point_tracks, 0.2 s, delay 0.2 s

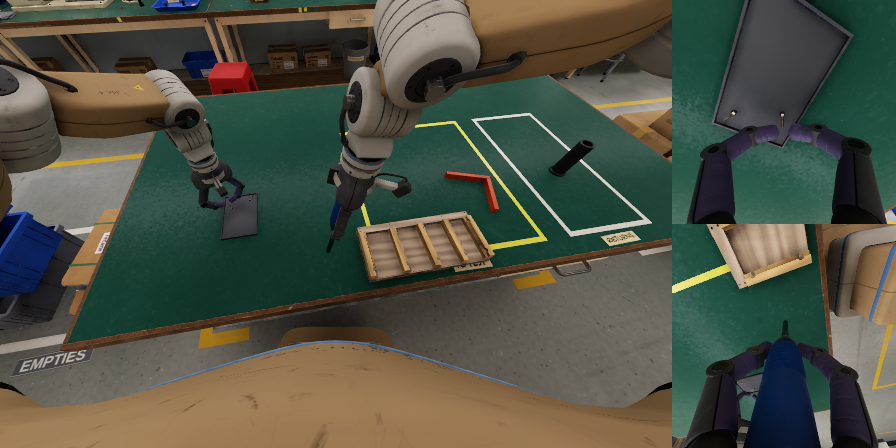R 5 -3 440, -20 55 81, -17 80 -58, 24, tips 0 -20 146, 0 21 146. L -311 -59 647, -5 54 84, -77 51 -38, 9, tips 0 13 130, 0 -13 131. Base. Head 0 57. Camera 531, 0 -54 -84
0: (353.8, 177.8, 0.343)
1: (339.4, 212.6, 0.453)
2: (335.8, 230.4, 0.427)
3: (0.000, -0.020, 0.146)
4: (0.000, 0.021, 0.146)
10: (209.9, 172.2, 0.546)
11: (222.4, 205.0, 0.641)
12: (232.0, 200.2, 0.652)
13: (0.000, 0.013, 0.130)
14: (0.000, -0.013, 0.131)
base: (0.000, 0.000, 0.000)
head: (0.001, 0.996)

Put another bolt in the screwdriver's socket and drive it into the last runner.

0: (354.0, 177.3, 0.342)
1: (339.0, 215.3, 0.448)
2: (336.6, 227.1, 0.431)
3: (0.000, 0.007, 0.133)
4: (0.000, -0.018, 0.124)
10: (216.1, 175.7, 0.562)
11: (225.7, 208.6, 0.653)
12: (235.3, 204.2, 0.665)
13: (0.000, 0.012, 0.130)
14: (0.000, -0.012, 0.131)
